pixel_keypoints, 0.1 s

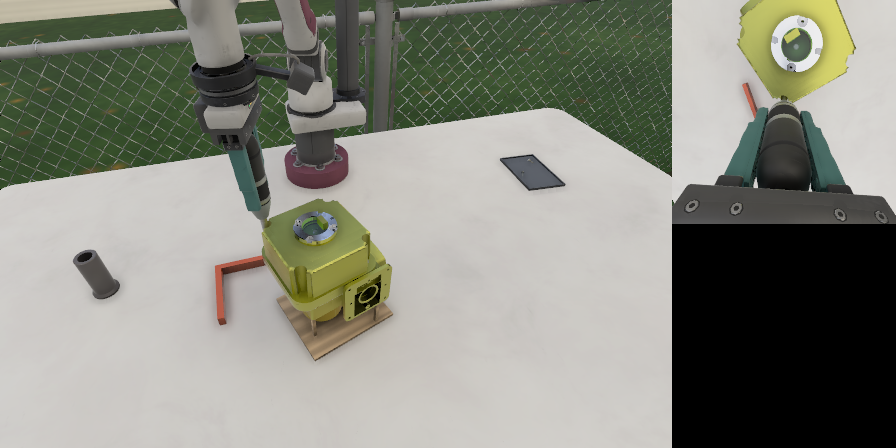R -108 -45 513, 6 72 69, -8 70 -71, 35. Camera 561, -4 -76 -65

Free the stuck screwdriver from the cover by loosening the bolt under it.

R398347505423449494421464546
